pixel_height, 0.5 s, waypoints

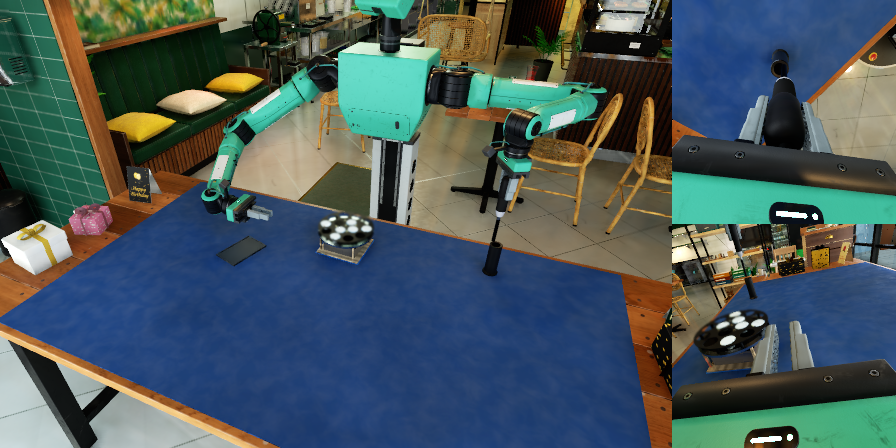R -228 746 1194, 92 3 -39, -39 0 -92, 14. L 495 619 1109, -1 100 1, -11 -1 99, 35. Base. Camera 915, 0 55 84, 100 0 0

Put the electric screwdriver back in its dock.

R266214168500500500500 L509193294499500500466 B500500500
